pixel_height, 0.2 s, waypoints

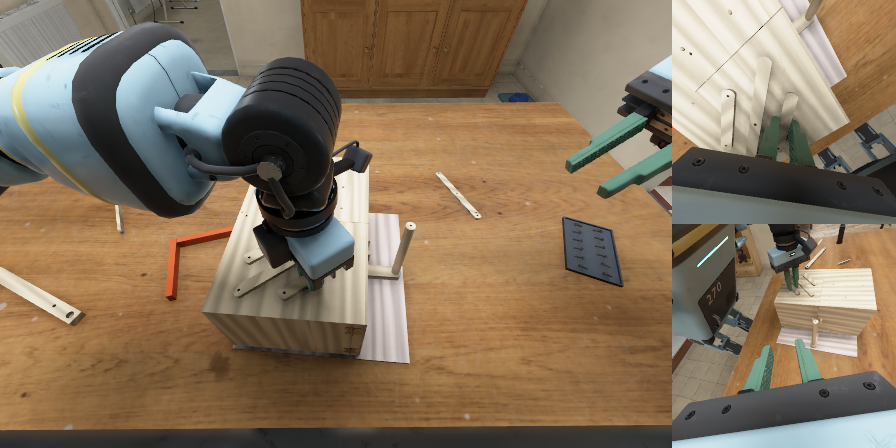R 275 199 228, -78 57 -27, -33 -1 94, 31. L -33 319 174, 0 100 0, 58 0 -82, 14. Base. Camera 496, 0 78 62, 100 0 0

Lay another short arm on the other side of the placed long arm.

L309274174500500500486
